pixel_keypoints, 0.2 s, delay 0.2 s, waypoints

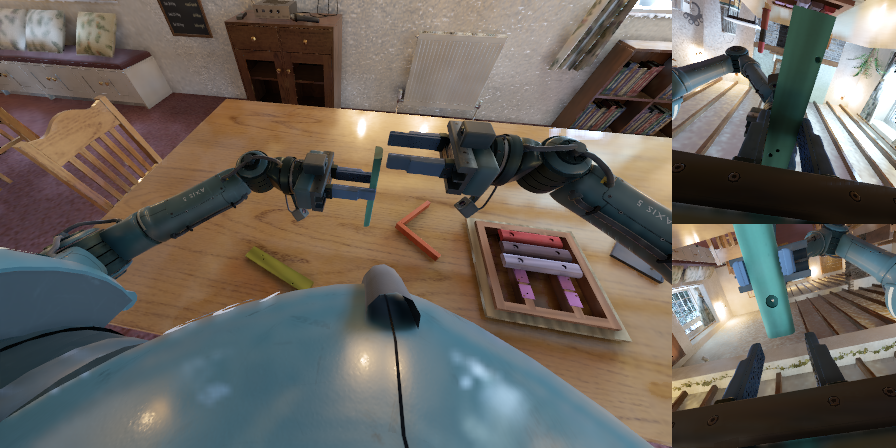R 88 -109 329, -98 -14 10, -17 78 -59, 46. L 59 -67 395, 98 14 -11, 18 -78 59, 31. Base. Camera 490, 0 -60 -80

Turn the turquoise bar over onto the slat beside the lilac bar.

R632401510549369509547408511 L467430500533437478531448524 B500500500
